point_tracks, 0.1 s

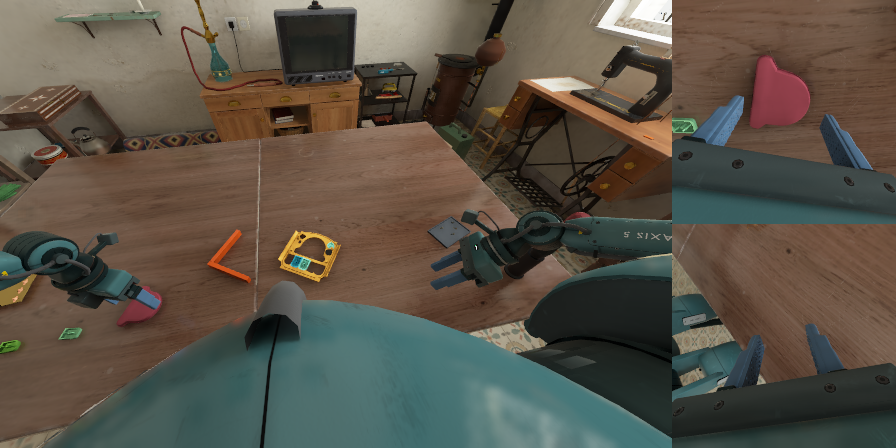R 236 118 522, -62 51 60, 34 -51 79, 50. L -472 180 523, 1 64 77, 99 9 -8, 90. Base. Camera 573, 0 -63 -77
0: (489.6, 251.4, 0.450)
1: (436.8, 284.8, 0.494)
2: (436.2, 264.0, 0.549)
10: (88.7, 276.5, 0.431)
11: (154.4, 302.8, 0.518)
12: (111.2, 297.2, 0.527)
base: (0.000, 0.000, 0.000)

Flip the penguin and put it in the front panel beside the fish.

0: (489.4, 251.7, 0.451)
1: (436.6, 285.0, 0.495)
2: (436.1, 264.3, 0.550)
10: (95.6, 281.0, 0.445)
11: (158.0, 306.0, 0.533)
12: (115.9, 300.2, 0.542)
